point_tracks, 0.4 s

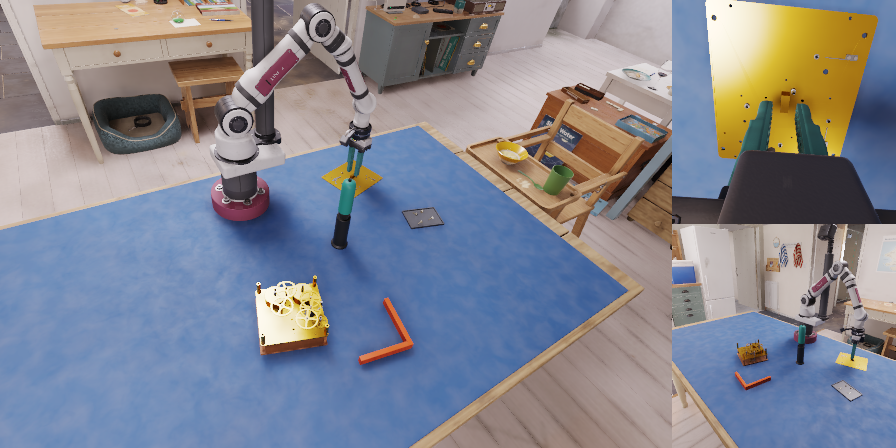R 58 -181 1301, -10 71 70, 74 53 -42, 20. Camera 812, 11 -71 -70
0: (357.3, 138.6, 1.217)
1: (347.7, 166.4, 1.309)
2: (356.8, 172.0, 1.292)

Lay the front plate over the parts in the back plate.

0: (356.9, 140.5, 1.220)
1: (347.3, 168.1, 1.313)
2: (356.4, 173.7, 1.296)
